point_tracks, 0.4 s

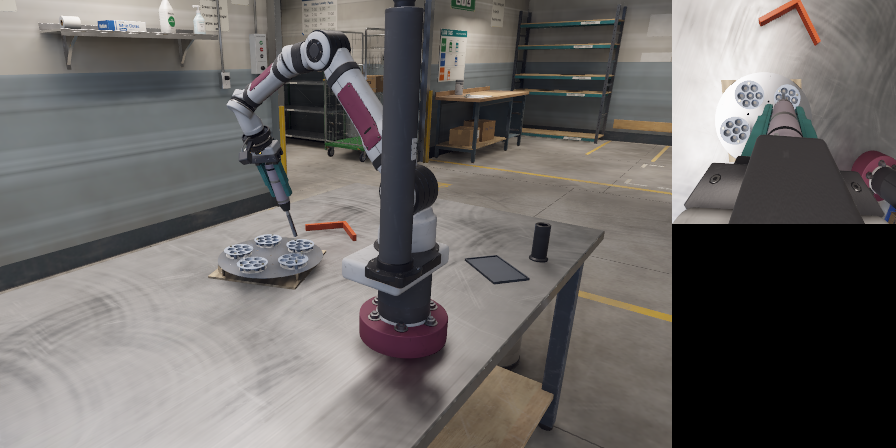R -141 -84 1215, 29 77 57, 90 -1 -43, 32. Camera 510, -1 -94 -33
0: (262.3, 150.2, 1.147)
1: (271.2, 190.8, 1.226)
2: (288.6, 189.9, 1.204)

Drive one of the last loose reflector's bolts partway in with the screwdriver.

0: (282.3, 146.6, 1.119)
1: (288.5, 191.8, 1.182)
2: (295.6, 192.2, 1.174)
